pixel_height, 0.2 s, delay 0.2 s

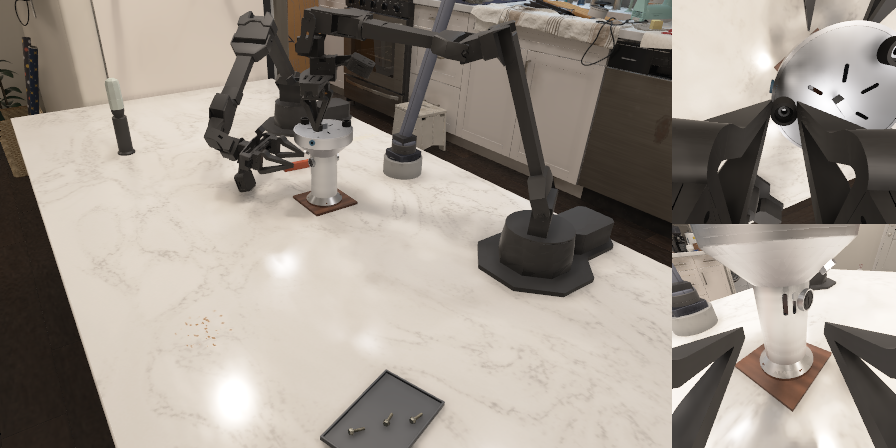R -96 468 1119, 94 14 -31, -31 1 -95, 64. L -37 355 1045, 1 100 0, 18 0 98, 19. Camera 565, 0 49 87, 100 0 0

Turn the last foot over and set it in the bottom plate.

R293159096500500500499 L317124205499500499496
